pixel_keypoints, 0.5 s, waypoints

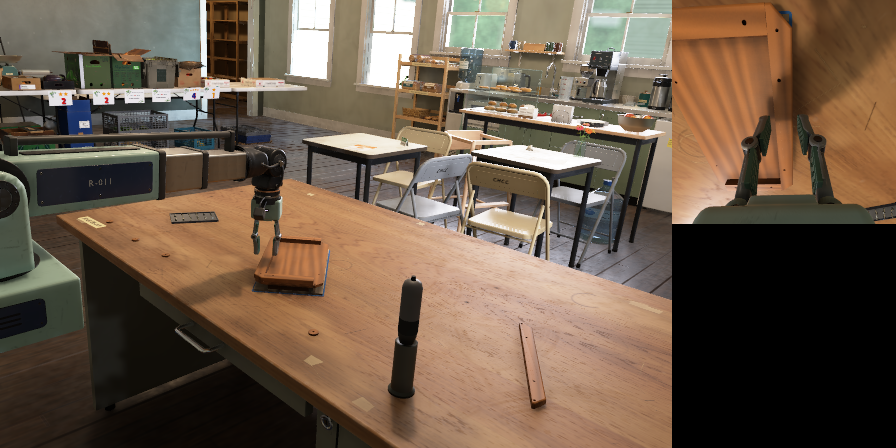R -179 62 1440, -6 95 31, -100 -6 2, 35. Base. Camera 578, 6 -95 -31

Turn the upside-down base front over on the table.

R465468456473542447453534468
